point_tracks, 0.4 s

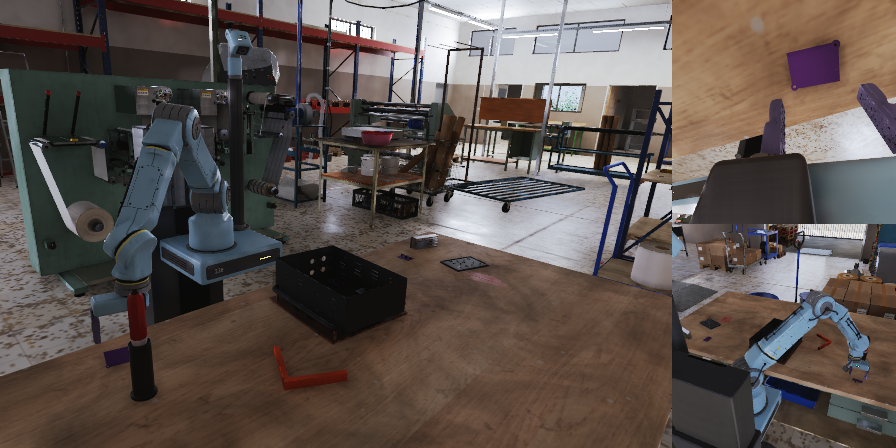R -439 228 940, -8 96 26, -80 9 -60, 67. Base. Camera 559, 4 -96 -28
0: (131.3, 276.4, 0.909)
1: (154.4, 323.1, 0.966)
2: (111.7, 332.5, 0.914)
base: (0.000, 0.000, 0.000)

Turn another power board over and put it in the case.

0: (130.1, 276.0, 0.918)
1: (152.7, 324.3, 0.965)
2: (112.9, 333.0, 0.917)
